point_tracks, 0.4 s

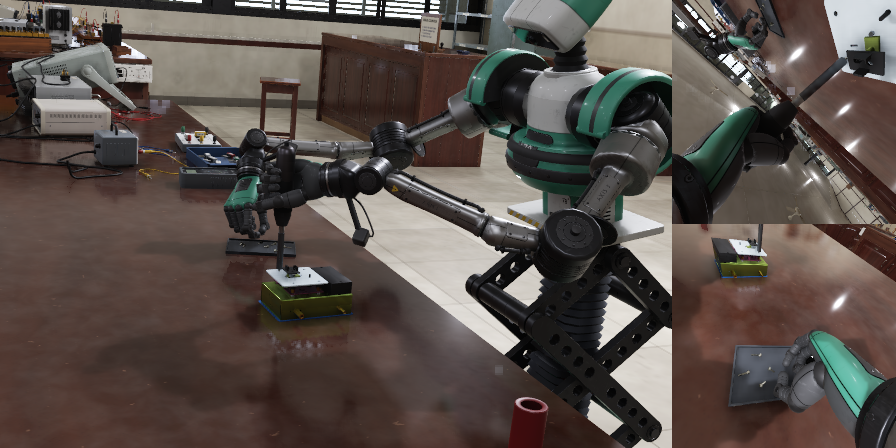R -165 31 1839, 25 96 16, -38 25 -89, 1, tips 18 35 106, 19 59 108, 6 44 74, -10 40 66, -21 39 59. L -151 -48 1454, -96 11 -26, 27 5 -96, 0, tips 35 -62 103, 20 -36 70, 5 -35 70, -9 -30 67, -21 -28 66. Base. Camera 540, 8 -96 -26
0: (244.2, 184.0, 1.819)
1: (261.2, 236.1, 1.848)
2: (256.6, 238.7, 1.829)
3: (0.018, 0.035, 0.106)
4: (0.019, 0.059, 0.108)
5: (0.006, 0.044, 0.074)
6: (-0.010, 0.040, 0.066)
7: (-0.021, 0.039, 0.059)
10: (314.5, 187.9, 1.486)
11: (247.9, 195.2, 1.445)
12: (245.9, 195.0, 1.464)
13: (0.035, -0.062, 0.103)
14: (0.020, -0.036, 0.070)
15: (0.005, -0.035, 0.070)
16: (-0.009, -0.030, 0.067)
17: (-0.021, -0.028, 0.066)
base: (0.000, 0.000, 0.000)

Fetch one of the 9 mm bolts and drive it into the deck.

5: (0.006, 0.043, 0.074)
10: (314.0, 187.6, 1.484)
11: (247.3, 195.2, 1.443)
12: (245.3, 195.0, 1.462)
13: (0.035, -0.064, 0.102)
14: (0.021, -0.044, 0.056)
15: (0.005, -0.045, 0.055)
16: (-0.011, -0.040, 0.050)
17: (-0.022, -0.040, 0.047)
